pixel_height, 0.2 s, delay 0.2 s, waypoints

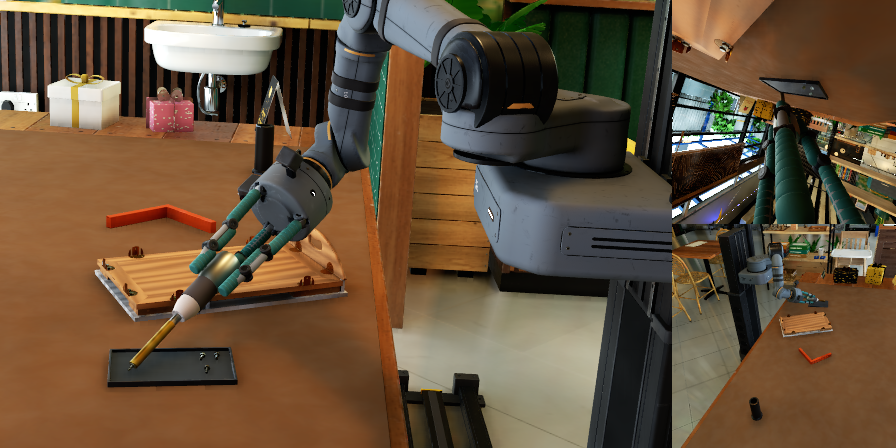R -128 443 1249, -53 45 -72, 60 80 6, 37. Base. Camera 528, 2 28 96, 100 -6 0

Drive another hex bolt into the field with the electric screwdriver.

R212278086500500500483 B500500500
